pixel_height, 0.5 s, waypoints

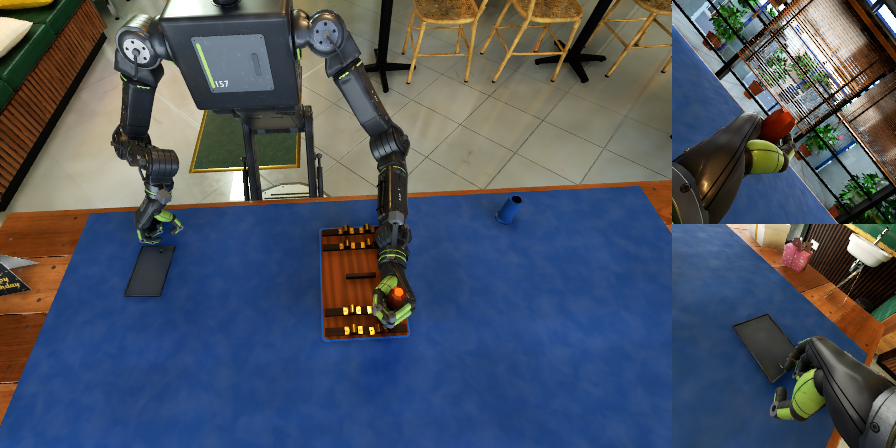R -480 782 456, 20 96 -17, -88 9 -47, 15, tips 16 24 106, 18 65 108, 7 43 74, -10 40 66, -21 39 59. L 51 620 174, -70 -6 -71, -71 11 70, 0, tips 35 -64 102, 20 -37 68, 5 -36 68, -9 -32 63, -22 -31 61. Base. Camera 824, -2 85 53, 100 2 0

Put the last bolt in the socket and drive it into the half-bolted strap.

R161244024497528508488t501509498i502488496m500500500l500500499 L371322203501501499500t500498499i501490491m499490492r499488490l500490485 B500500500
